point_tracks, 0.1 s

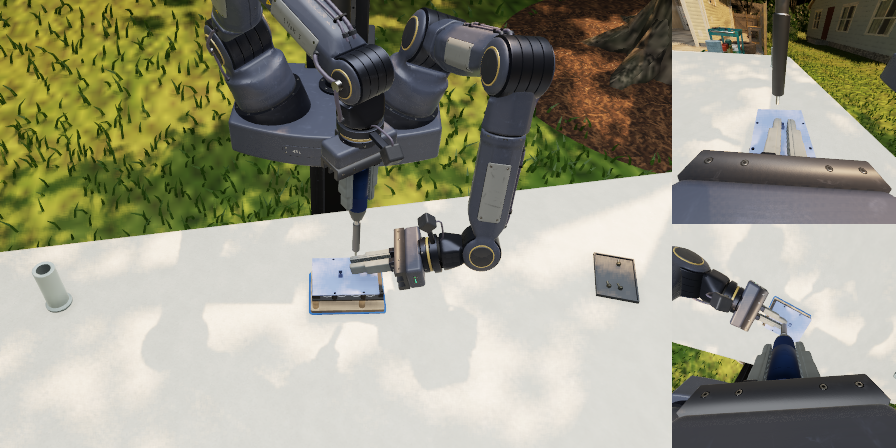R 35 -46 1004, 0 71 70, -83 39 -40, 33. L 39 75 1136, -96 15 23, 6 -69 72, 7. Base. Camera 920, 0 -72 -69
0: (358.7, 134.9, 0.919)
1: (369.7, 188.9, 1.014)
2: (343.3, 201.1, 0.993)
10: (421.1, 254.4, 1.109)
11: (356.5, 258.2, 1.146)
12: (356.0, 269.2, 1.126)
base: (0.000, 0.000, 0.000)

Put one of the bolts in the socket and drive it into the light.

0: (368.2, 150.3, 0.905)
1: (370.0, 207.6, 0.994)
2: (359.9, 212.3, 0.985)
10: (421.2, 254.6, 1.109)
11: (356.6, 258.0, 1.147)
12: (356.1, 269.6, 1.126)
